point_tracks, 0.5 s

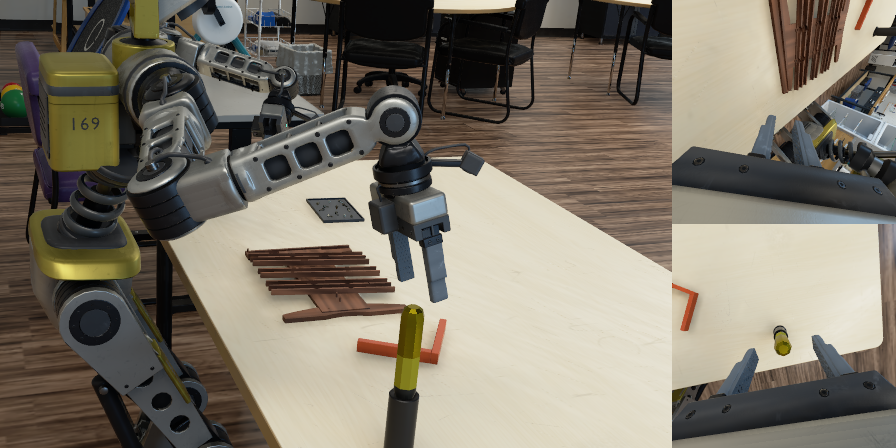R 104 69 1159, 18 93 32, 39 24 -89, 75. L -146 -117 1969, -16 90 -41, -5 -43 -90, 24. Base. Camera 1481, 7 -94 -34
0: (404.6, 187.0, 1.120)
1: (402.3, 268.5, 1.201)
2: (438.8, 291.2, 1.116)
10: (275.3, 117.3, 2.019)
11: (263.2, 161.2, 1.949)
12: (265.7, 171.5, 1.989)
base: (0.000, 0.000, 0.000)

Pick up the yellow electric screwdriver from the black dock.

0: (405.6, 189.9, 1.117)
1: (404.2, 271.4, 1.199)
2: (439.8, 294.5, 1.113)
10: (275.4, 117.3, 2.019)
11: (263.2, 161.3, 1.949)
12: (265.8, 171.5, 1.989)
